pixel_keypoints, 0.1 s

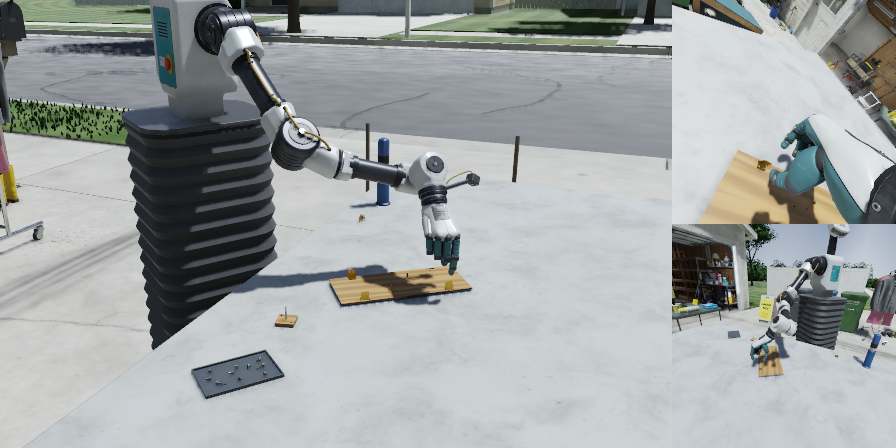R 252 92 1501, 5 94 33, 14 32 -94, 22, tips 15 21 125, 15 73 126, 7 44 75, -10 41 66, -21 39 59. Base. Camera 692, -1 -94 -35

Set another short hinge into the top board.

R610482499606551502613563497t500498500i500502500r500500500l500500500 B500500500
